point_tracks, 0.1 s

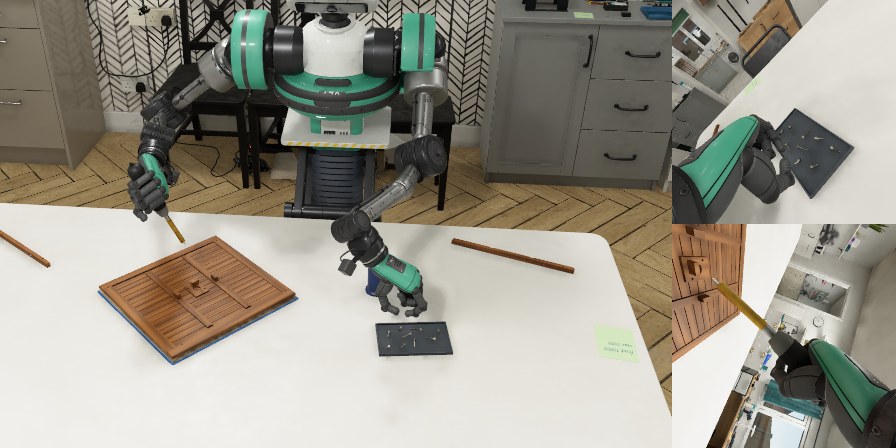R -426 -21 1558, -58 69 -44, 77 31 -56, 0, tips 36 65 102, 20 37 70, 6 35 71, -9 29 68, -21 28 67. L 136 189 1557, 6 85 53, -96 -10 26, 2, tips 17 -34 106, 18 -60 108, 6 -44 74, -10 -40 66, -21 -39 60. Base. Camera 1027, 0 -85 -53
0: (167.1, 174.3, 1.610)
1: (124.3, 211.2, 1.563)
2: (130.4, 214.1, 1.552)
3: (0.036, 0.065, 0.102)
4: (0.020, 0.037, 0.070)
5: (0.006, 0.035, 0.071)
6: (-0.009, 0.029, 0.068)
7: (-0.021, 0.028, 0.067)
10: (400.7, 267.1, 1.494)
11: (395.9, 314.2, 1.560)
12: (406.7, 315.6, 1.554)
13: (0.017, -0.034, 0.106)
14: (0.018, -0.060, 0.108)
15: (0.006, -0.044, 0.074)
16: (-0.010, -0.040, 0.066)
17: (-0.021, -0.039, 0.060)
base: (0.000, 0.000, 0.000)

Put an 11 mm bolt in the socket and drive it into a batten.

0: (165.6, 178.7, 1.623)
1: (116.8, 208.1, 1.576)
2: (122.1, 212.2, 1.564)
3: (0.034, 0.072, 0.098)
4: (0.019, 0.043, 0.055)
5: (0.006, 0.041, 0.053)
6: (-0.011, 0.040, 0.050)
7: (-0.023, 0.041, 0.047)
10: (401.0, 267.1, 1.495)
11: (396.1, 314.2, 1.561)
12: (407.0, 315.6, 1.555)
13: (0.017, -0.035, 0.106)
16: (-0.010, -0.041, 0.066)
17: (-0.021, -0.039, 0.059)
